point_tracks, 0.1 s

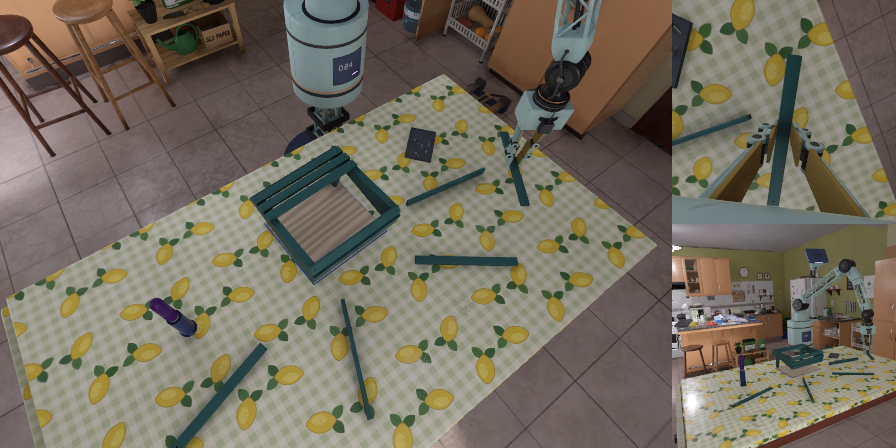R 594 -221 1240, 2 51 86, 100 0 -2, 25. Base. Camera 1050, 0 -50 -87
0: (529.8, 130.3, 1.137)
1: (507.5, 156.5, 1.241)
2: (521.3, 156.4, 1.240)
base: (0.000, 0.000, 0.000)

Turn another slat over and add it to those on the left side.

0: (529.1, 119.2, 1.108)
1: (510.6, 147.0, 1.212)
2: (516.3, 145.7, 1.214)
